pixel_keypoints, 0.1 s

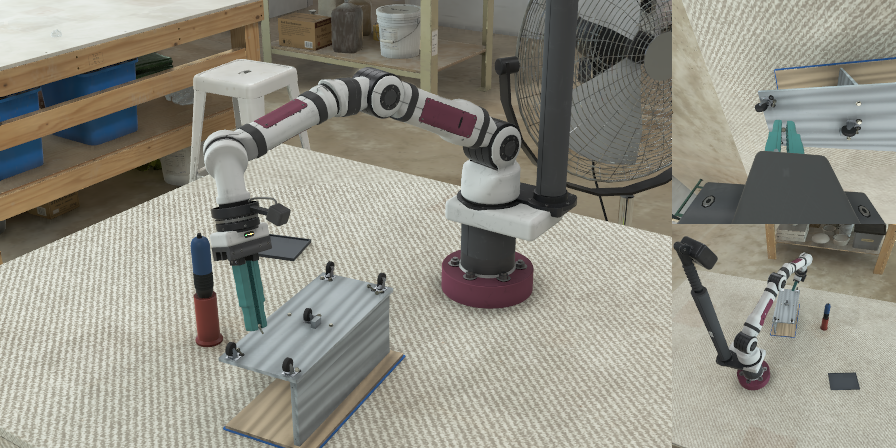R -117 141 1447, 17 98 11, 67 -19 72, 6. Camera 887, -3 -91 -41

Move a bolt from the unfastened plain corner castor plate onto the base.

R422531512436654499455645498
